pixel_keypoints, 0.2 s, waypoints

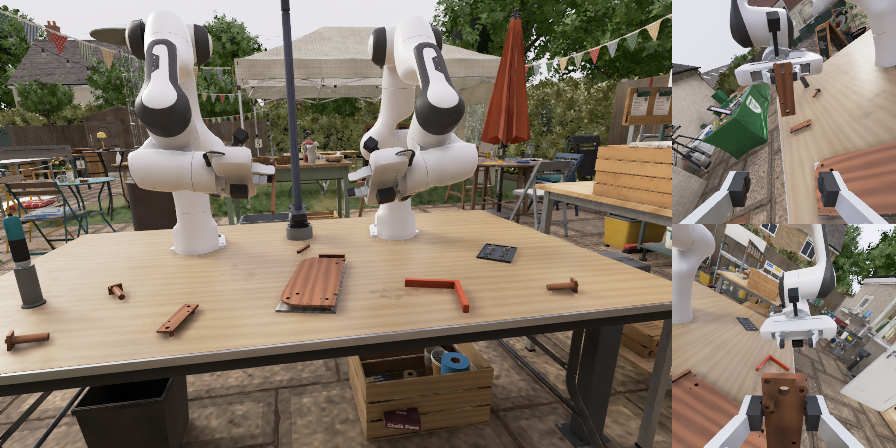R -149 -109 784, 99 2 15, 15 -25 -96, 32. L 38 -86 778, -97 22 -9, -1 36 93, 57. Camera 380, -3 -97 -25

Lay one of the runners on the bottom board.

R392433481449432460449426498 L556444492502459488506440485
